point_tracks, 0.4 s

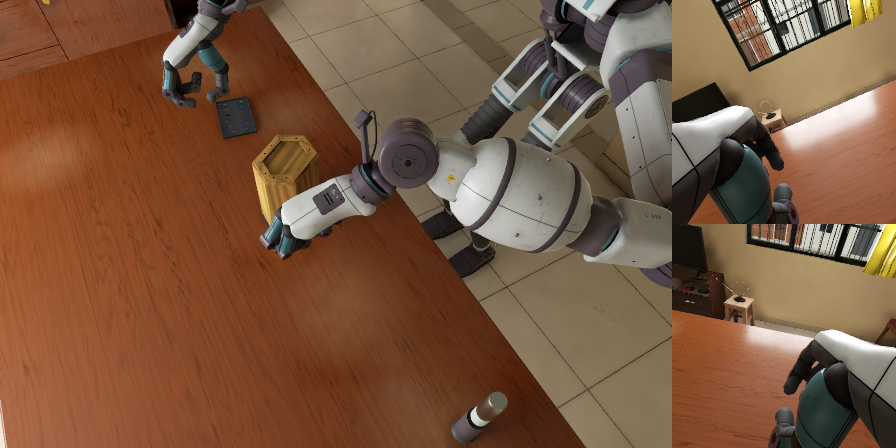R -270 -244 993, 13 79 59, -95 28 -16, 10, tips 24 37 133, 26 79 135, 9 55 92. L -64 32 815, -26 50 83, 83 -32 45, 9, tips 24 -37 133, 26 -80 135, 9 -54 92. Base. Camera 1008, 1 -55 -83
0: (183.5, 43.5, 0.922)
1: (209.3, 101.5, 0.996)
2: (194.9, 104.9, 0.991)
3: (0.024, 0.037, 0.133)
4: (0.026, 0.079, 0.135)
5: (0.009, 0.055, 0.092)
10: (312.1, 203.7, 0.716)
11: (303.9, 239.2, 0.822)
12: (288.6, 245.2, 0.808)
13: (0.024, -0.037, 0.133)
14: (0.026, -0.080, 0.135)
15: (0.009, -0.054, 0.092)
base: (0.000, 0.000, 0.000)

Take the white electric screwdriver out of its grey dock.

0: (183.8, 43.5, 0.922)
1: (209.5, 101.5, 0.996)
2: (195.1, 104.9, 0.991)
5: (0.009, 0.055, 0.093)
10: (365.4, 204.2, 0.714)
11: (348.0, 252.6, 0.805)
12: (332.0, 254.0, 0.793)
14: (0.026, -0.079, 0.135)
15: (0.009, -0.054, 0.093)
